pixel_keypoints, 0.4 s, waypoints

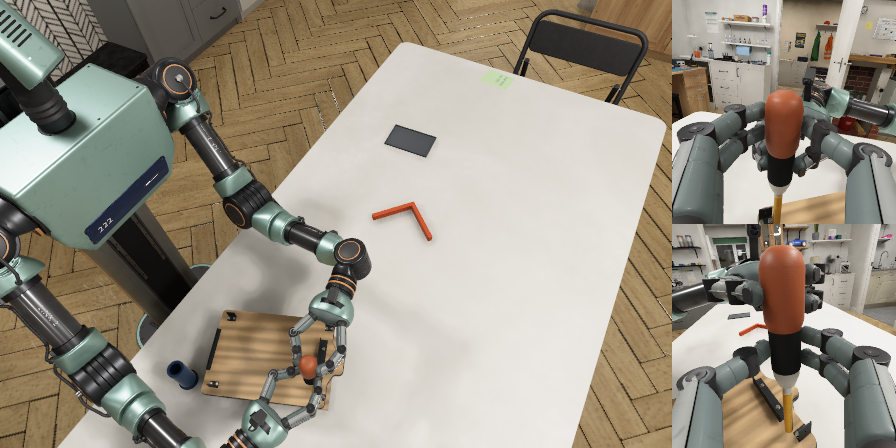R -56 295 855, 66 -62 41, 75 53 -40, 23, tips 0 -19 143, 12 21 146, -12 21 145. L -49 258 821, -37 78 -51, -93 -30 21, 27, tips 0 22 144, 12 -22 146, -12 -23 146. Base. Camera 1088, -5 -56 -83

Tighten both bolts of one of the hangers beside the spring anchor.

R429809497469726493479740500t500526487i500475490m500476490 L499629496468709494484719498t500469485i500526489m500525490 B500500500
